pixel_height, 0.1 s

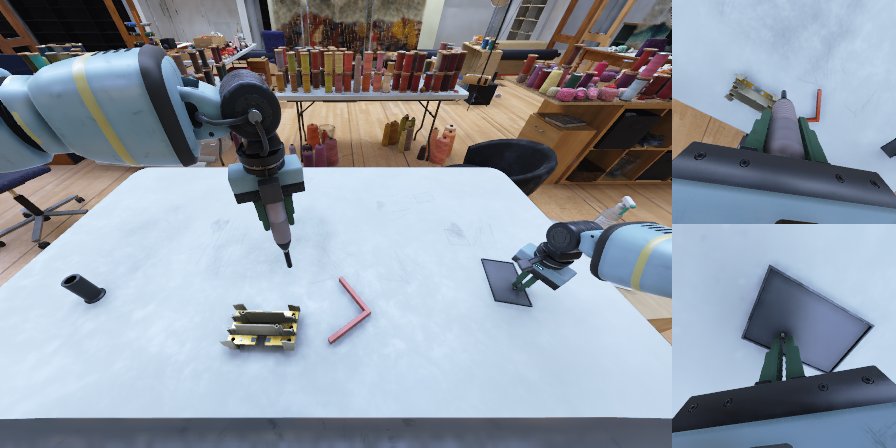R 531 581 332, 0 100 0, -49 0 87, 6. L -112 305 314, 0 100 0, 95 0 32, 36. Base. Head 0 45. Camera 602, 0 71 71, 100 0 0

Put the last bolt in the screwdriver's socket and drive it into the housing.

R518285015500500500502 L277219298500500500464 B500500500 E500500
